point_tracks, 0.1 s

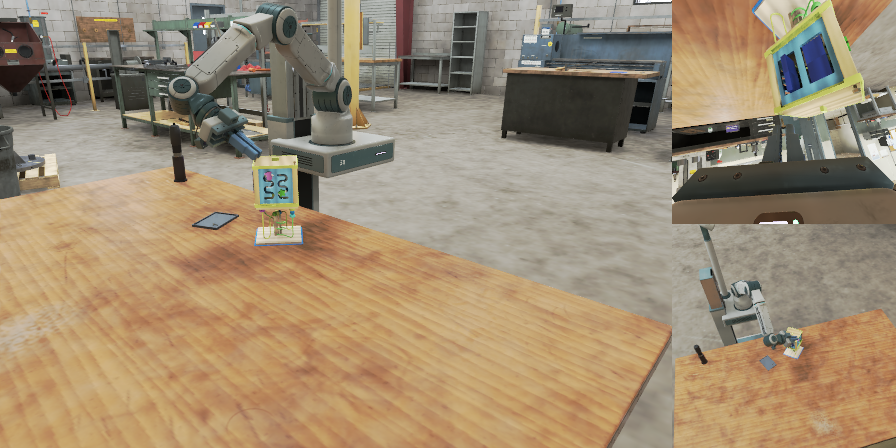R -188 -164 1134, 77 63 -14, 48 -41 78, 6. Base. Camera 1231, 0 -94 -35
0: (215.2, 120.9, 1.151)
1: (249.9, 153.6, 1.124)
2: (256.7, 150.2, 1.144)
base: (0.000, 0.000, 0.000)

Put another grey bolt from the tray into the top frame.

0: (215.4, 122.6, 1.153)
1: (250.1, 155.3, 1.126)
2: (256.8, 151.9, 1.146)
